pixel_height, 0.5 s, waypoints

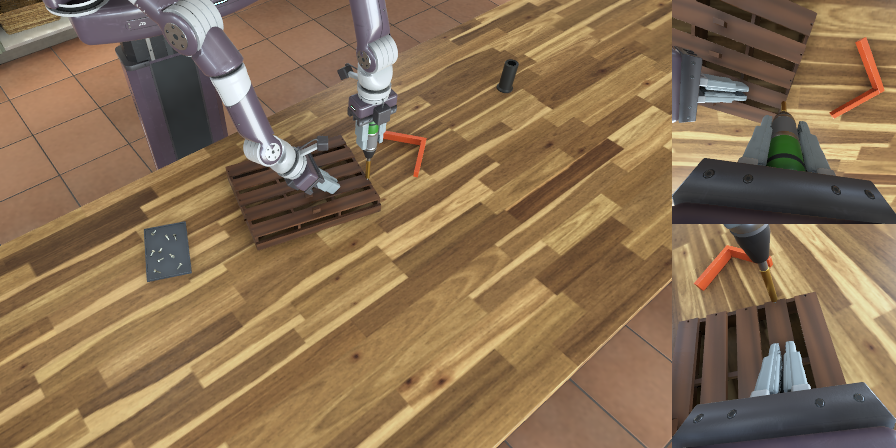R -1 961 905, 63 74 24, 35 0 -94, 8. L 84 851 943, 0 100 1, 86 0 51, 33. Base. Camera 1022, 1 77 63, 100 -1 0

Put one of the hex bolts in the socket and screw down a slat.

R330185056500500501501 L369139167500500500468 B500500500
